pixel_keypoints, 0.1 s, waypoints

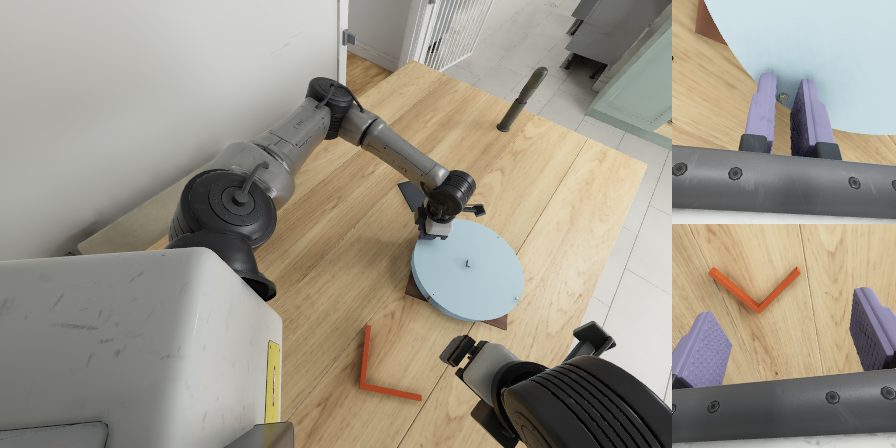R 199 209 341, 12 38 92, 70 62 -35, 94. L 243 21 692, -1 50 87, -10 86 -49, 16. Base. Camera 674, 0 -50 -87

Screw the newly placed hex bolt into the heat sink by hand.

R702769500 L605473499589519499588502499 B500500499
